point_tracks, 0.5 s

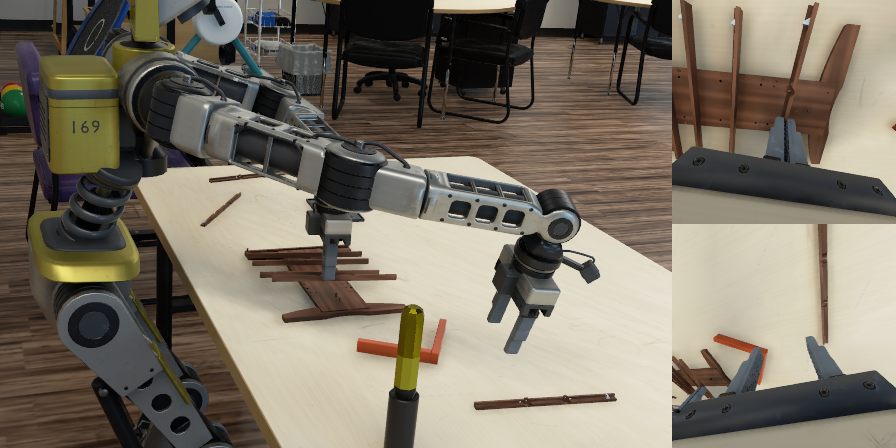R 253 160 1430, -25 82 51, 22 56 -79, 60. L -14 87 1705, -7 94 35, 20 35 -91, 3. Base. Camera 1481, 7 -94 -34
0: (531.3, 265.7, 1.368)
1: (493.7, 312.3, 1.461)
2: (513.1, 347.0, 1.398)
10: (332.1, 208.3, 1.663)
11: (328.6, 273.7, 1.694)
12: (326.2, 268.6, 1.715)
base: (0.000, 0.000, 0.000)

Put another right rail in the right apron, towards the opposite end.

0: (539.7, 286.9, 1.349)
1: (516.4, 348.0, 1.428)
2: (538.8, 375.0, 1.356)
10: (331.2, 214.3, 1.666)
11: (327.7, 279.0, 1.699)
12: (325.6, 274.5, 1.717)
